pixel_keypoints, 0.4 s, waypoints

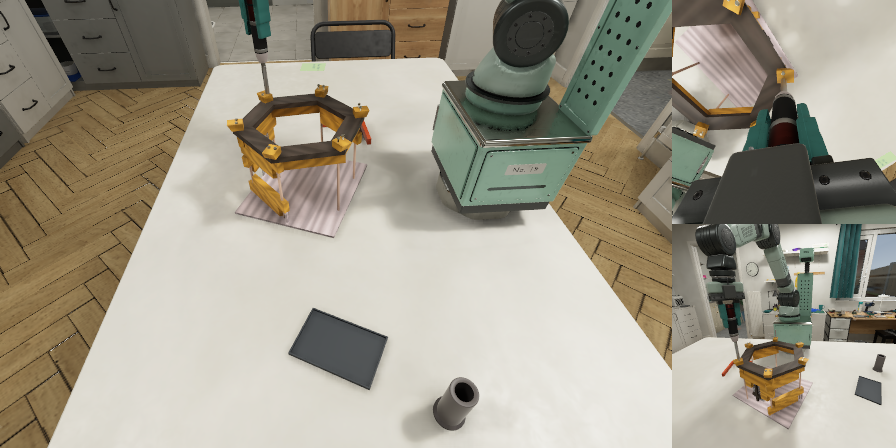R -165 -411 733, 1 70 71, -75 -47 47, 30. Camera 584, -1 -70 -72

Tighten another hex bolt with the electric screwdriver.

R411120498424208508418206489
